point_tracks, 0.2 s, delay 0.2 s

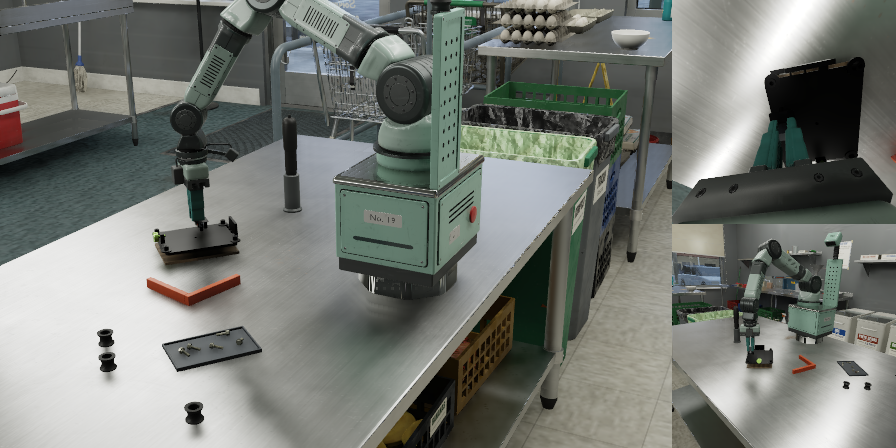R -312 -23 1935, 2 94 35, 36 32 -88, 12. Camera 713, -2 -94 -35
0: (191.7, 161.3, 1.893)
1: (194.3, 210.8, 1.949)
2: (197.4, 215.1, 1.921)

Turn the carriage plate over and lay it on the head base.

0: (191.8, 161.3, 1.893)
1: (193.5, 209.5, 1.956)
2: (198.3, 216.3, 1.913)
